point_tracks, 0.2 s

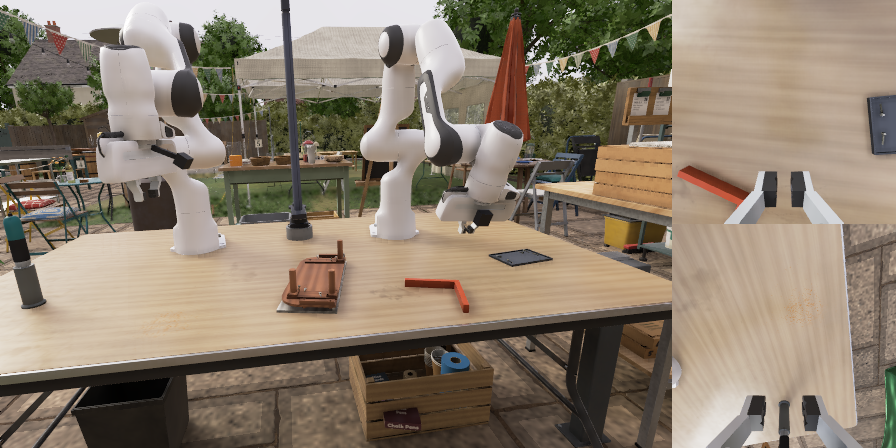R -398 -64 738, 3 97 25, -14 25 -96, 30. L 355 13 950, -12 82 56, 98 0 21, 11. Camera 380, -3 -97 -25
0: (136.1, 133.7, 0.708)
1: (153.6, 190.6, 0.762)
2: (137.9, 194.6, 0.714)
10: (481.7, 189.2, 0.883)
11: (471.1, 227.8, 0.953)
12: (460.8, 227.8, 0.947)

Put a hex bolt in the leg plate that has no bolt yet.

0: (136.0, 133.7, 0.708)
1: (153.5, 190.6, 0.762)
2: (137.9, 194.6, 0.714)
10: (501.7, 194.0, 0.887)
11: (487.4, 228.4, 0.970)
12: (477.4, 228.7, 0.963)
